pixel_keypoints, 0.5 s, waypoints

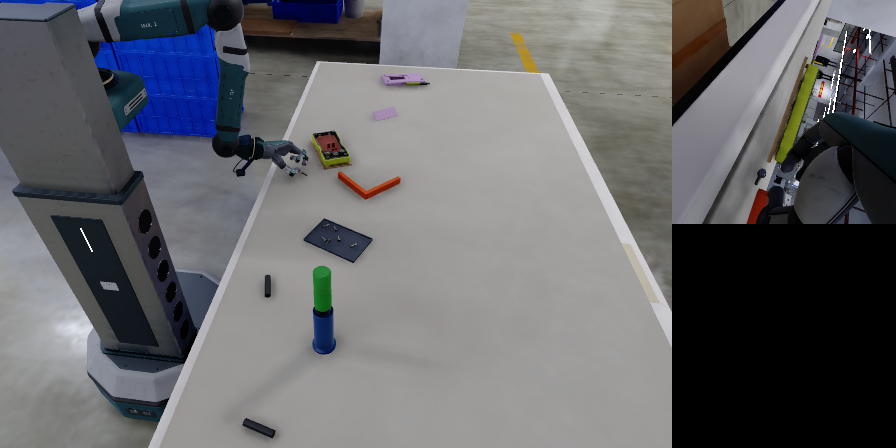R -93 -168 1352, 81 59 -1, 48 -64 60, 11, tips 18 26 106, 18 62 108, 6 43 73. Base. Camera 1551, 0 -75 -66

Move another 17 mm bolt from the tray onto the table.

R449363464466420492472415486t499506500i500499500m500500501
